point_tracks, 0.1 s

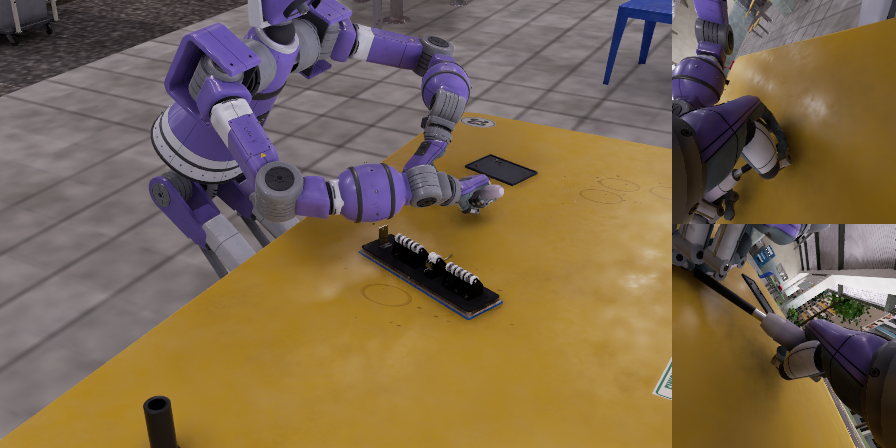R 329 -20 1887, 58 68 46, 50 -74 46, 0, tips 35 64 102, 20 40 65, 5 39 65, -10 37 58. L 204 -53 1984, 21 95 24, 79 -31 52, 0, tips 18 -41 105, 19 -54 107, 6 -45 63, -10 -43 56. Base. Camera 905, -3 -88 -48
0: (457.7, 175.2, 1.832)
1: (483.8, 217.1, 1.883)
2: (487.7, 210.4, 1.892)
3: (0.035, 0.064, 0.102)
4: (0.020, 0.040, 0.065)
5: (0.005, 0.039, 0.065)
6: (-0.010, 0.037, 0.058)
10: (413.8, 149.4, 1.955)
11: (426.9, 198.8, 1.989)
12: (420.5, 201.3, 1.979)
13: (0.018, -0.041, 0.105)
14: (0.019, -0.054, 0.107)
15: (0.006, -0.045, 0.063)
16: (-0.010, -0.043, 0.056)
base: (0.000, 0.000, 0.000)

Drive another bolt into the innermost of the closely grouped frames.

0: (458.6, 175.0, 1.834)
1: (484.4, 216.9, 1.885)
2: (488.3, 210.3, 1.895)
3: (0.034, 0.065, 0.101)
4: (0.021, 0.046, 0.057)
5: (0.006, 0.047, 0.059)
6: (-0.011, 0.044, 0.053)
10: (413.8, 149.7, 1.956)
11: (427.1, 199.0, 1.990)
12: (420.5, 201.6, 1.979)
13: (0.018, -0.044, 0.104)
14: (0.020, -0.051, 0.105)
